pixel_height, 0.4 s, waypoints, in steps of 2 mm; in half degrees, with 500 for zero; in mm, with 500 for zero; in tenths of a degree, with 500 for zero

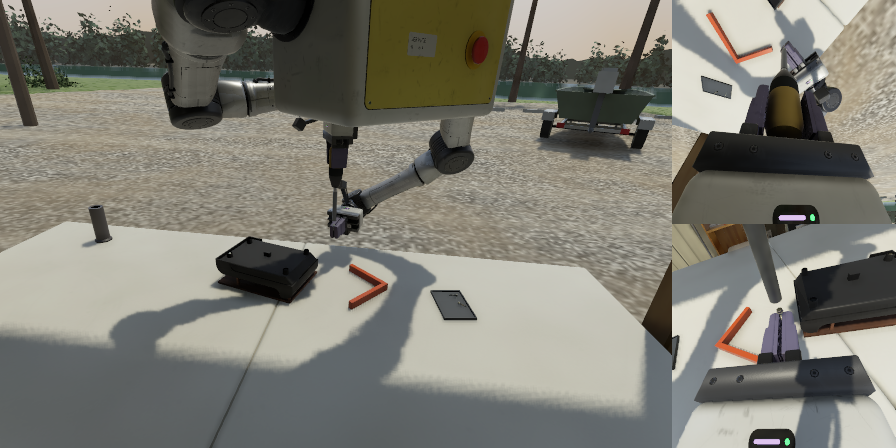R 12 417 910, -38 13 -92, -92 1 39, 2. L 9 218 900, 0 100 0, -26 0 97, 37. Base. Camera 1287, 1 40 92, 100 -3 0

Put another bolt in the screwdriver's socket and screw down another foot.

R334229435500500500499 L336164530500500500490 B500500500
